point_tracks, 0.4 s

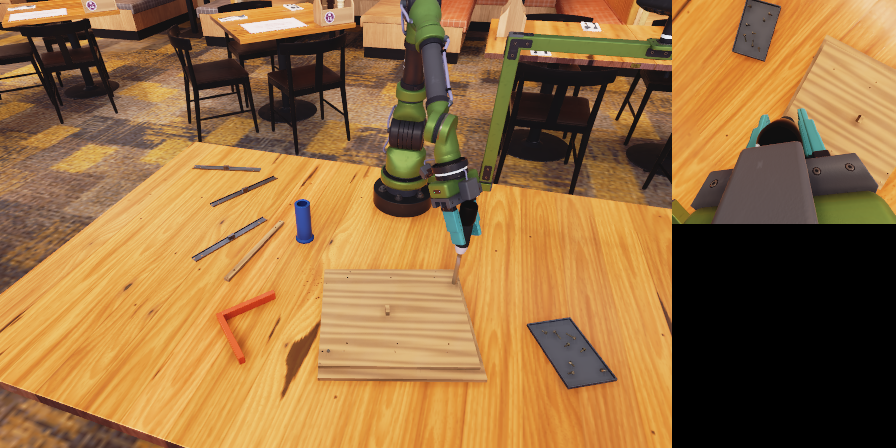R 263 20 885, 29 93 24, -80 37 -47, 39. Camera 720, -2 -80 -60
0: (451.5, 176.5, 0.856)
1: (474.4, 227.4, 0.899)
2: (455.3, 238.5, 0.871)

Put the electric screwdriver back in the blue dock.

0: (451.8, 174.4, 0.853)
1: (473.1, 226.4, 0.894)
2: (457.1, 235.7, 0.871)
